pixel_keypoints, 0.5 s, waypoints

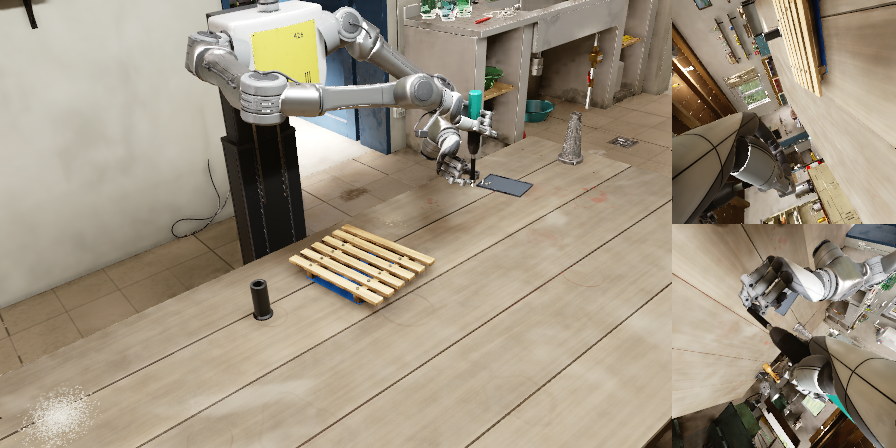R 389 -222 1421, 92 33 -21, 23 -3 97, 0, tips 25 83 120, 25 78 90, 5 49 77, -12 46 76. L 349 -109 1526, 63 57 -53, 76 -34 55, 0, tips 19 -43 122, 20 -56 123, 7 -49 67, -11 -47 60. Base. Camera 876, -7 -86 -50

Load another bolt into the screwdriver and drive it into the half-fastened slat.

R614338498662359499662361499t503513489i500497498m500500496r500501498 L601400501t499492496i501506497m500501500r500500500 B499500500
